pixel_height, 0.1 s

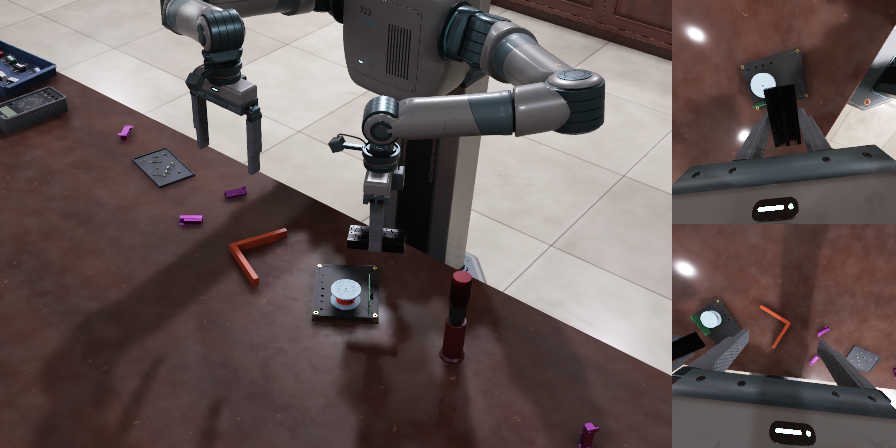R -190 949 1505, 0 100 0, -77 0 63, 128. L 104 1070 1406, 1 100 -1, 15 0 99, 50. Base. Camera 1217, 1 60 80, 100 -2 0

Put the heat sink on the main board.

R227153268 L357248097501492501490
